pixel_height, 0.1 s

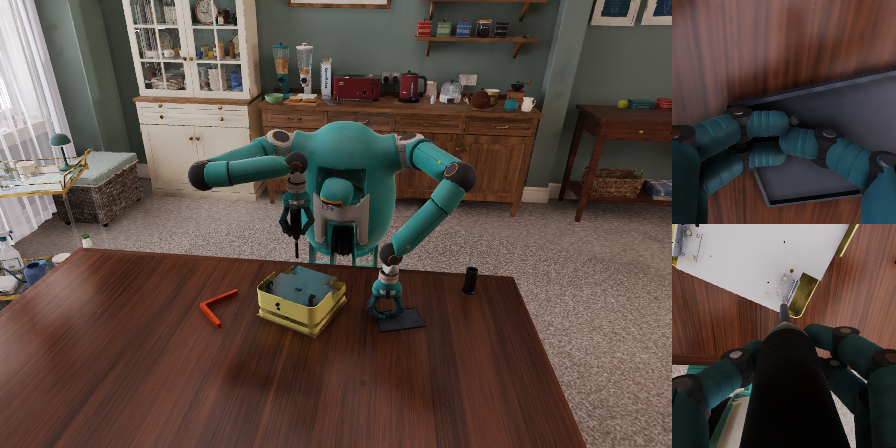R -123 688 1289, -2 100 1, -100 -2 1, 21, tips 0 -19 146, 12 22 146, -12 17 146. L 162 920 1134, -4 100 -2, 100 4 -8, 0, tips 0 6 128, 12 -5 129, -12 -5 130. Base. Camera 922, 0 46 89, 100 -1 0

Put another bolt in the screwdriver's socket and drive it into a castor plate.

R296229235500500500485t500530484i500471485m500480491 L383317000t500499500i500501500m500501500 B500500500
